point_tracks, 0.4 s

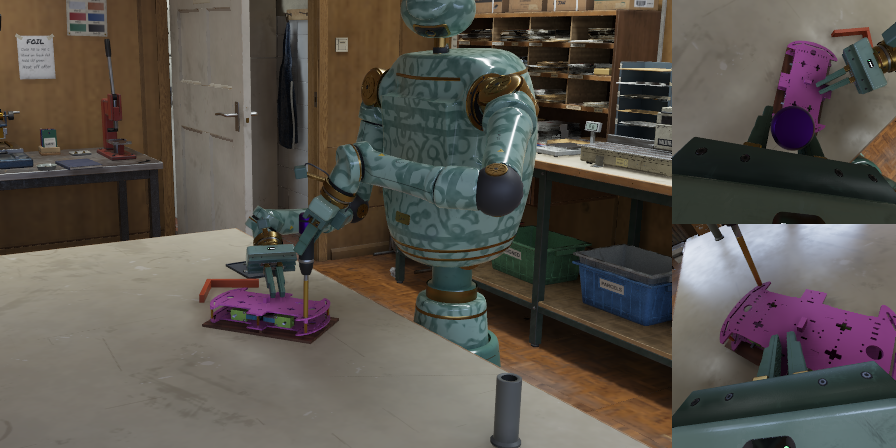R -131 150 1835, 20 72 -66, -97 5 -24, 10. L -65 44 1671, -50 78 38, 36 -22 91, 31. Base. Camera 626, 1 -97 -23
0: (268.6, 250.1, 1.915)
1: (283.0, 289.6, 1.839)
2: (269.7, 290.5, 1.832)
10: (332.5, 197.9, 1.625)
11: (308.2, 241.4, 1.694)
12: (298.3, 247.5, 1.648)
base: (0.000, 0.000, 0.000)

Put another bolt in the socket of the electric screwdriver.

0: (268.8, 250.7, 1.915)
1: (283.2, 290.4, 1.840)
2: (269.9, 291.3, 1.833)
10: (332.8, 187.4, 1.621)
11: (307.7, 232.2, 1.686)
12: (299.7, 236.9, 1.648)
